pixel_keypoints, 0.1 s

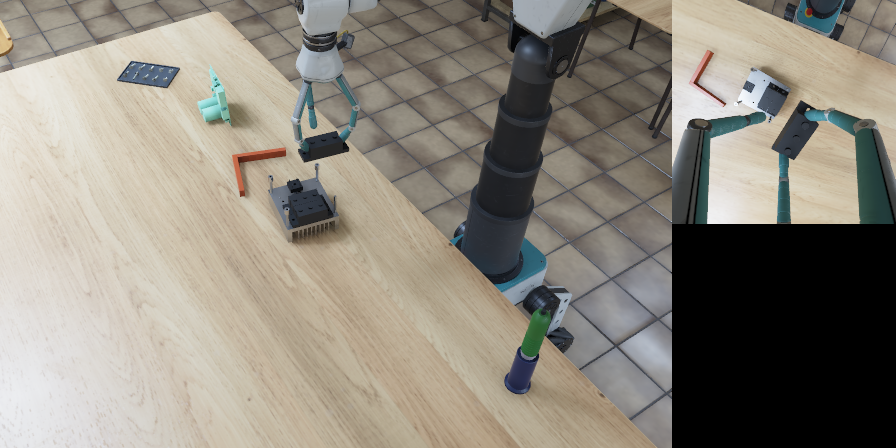R -31 -173 1368, -1 69 72, 37 67 -64, 64, tips 0 -36 199, 34 20 200, -35 20 200. Base. Camera 1141, 1 -69 -72

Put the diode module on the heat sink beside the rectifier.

R482286502476348498489379506t500500500i453495487m546494487 B500454500
